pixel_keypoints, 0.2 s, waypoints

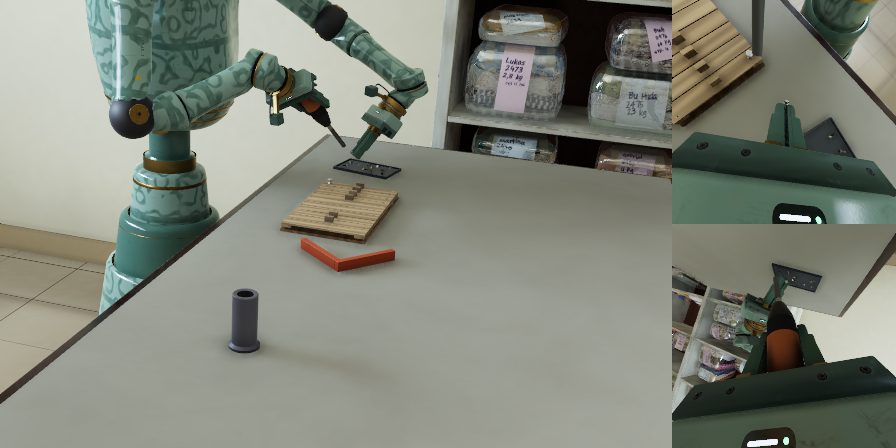R -45 -270 2027, 57 27 78, -82 28 50, 37. L 52 -174 2149, -61 79 4, -36 -32 87, 2. Base. Camera 643, 6 -94 -34

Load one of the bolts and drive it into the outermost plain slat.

R449305511484329515477334506 L553342494517395490522399488 B500499500
